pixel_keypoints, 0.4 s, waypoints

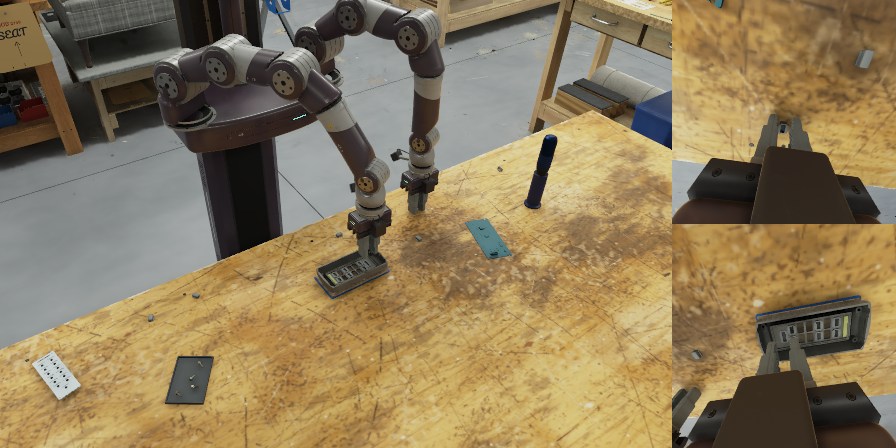R 79 63 1379, 0 76 65, -84 35 -41, 19. L 228 -48 1585, 1 77 64, -84 35 -41, 20. Base. Camera 1767, 0 -76 -65

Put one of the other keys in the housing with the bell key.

R533481500 L583421500574476501583471499
